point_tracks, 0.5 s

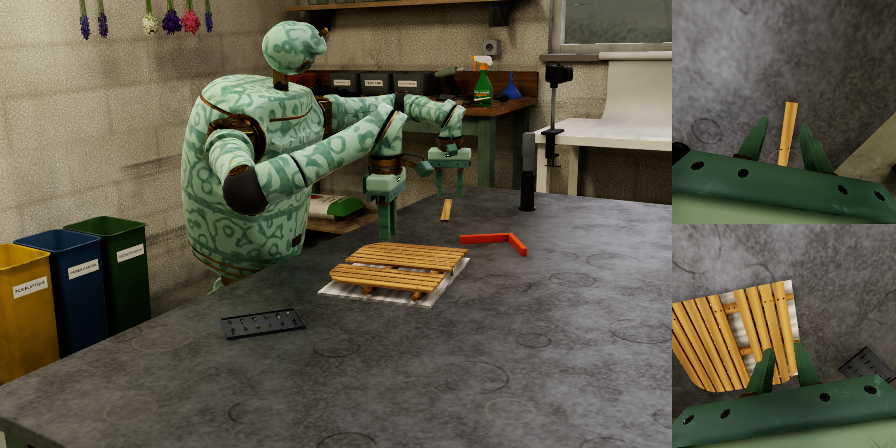R 103 14 1492, 4 96 27, -36 27 -89, 28. L 312 -87 2065, 4 96 27, -96 -4 29, 44. Base. Camera 1314, -4 -96 -26
0: (385.3, 171.1, 1.459)
1: (390.4, 227.0, 1.513)
2: (383.2, 233.6, 1.471)
10: (448.6, 148.2, 2.033)
11: (437.0, 191.0, 2.075)
12: (460.2, 191.7, 2.056)
base: (0.000, 0.000, 0.000)

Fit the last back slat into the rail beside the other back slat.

0: (386.1, 170.4, 1.462)
1: (391.0, 226.4, 1.515)
2: (383.8, 232.9, 1.473)
10: (449.0, 148.4, 2.036)
11: (437.3, 191.2, 2.077)
12: (460.4, 191.9, 2.058)
base: (0.005, 0.026, 0.119)
